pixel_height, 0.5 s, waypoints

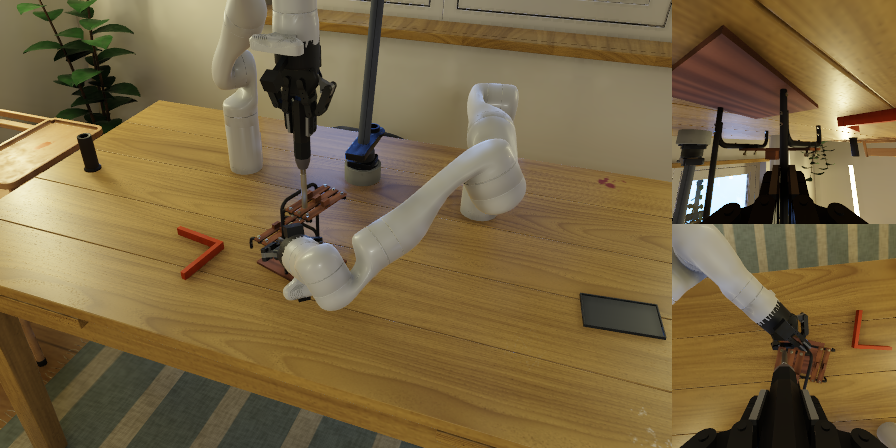R -65 431 950, 0 100 -1, -89 1 45, 30. L -109 718 977, -30 42 86, -95 0 -32, 6. Camera 814, 0 57 82, 100 1 0

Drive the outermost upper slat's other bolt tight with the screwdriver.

R303125375501500501490 L286246088499500500494
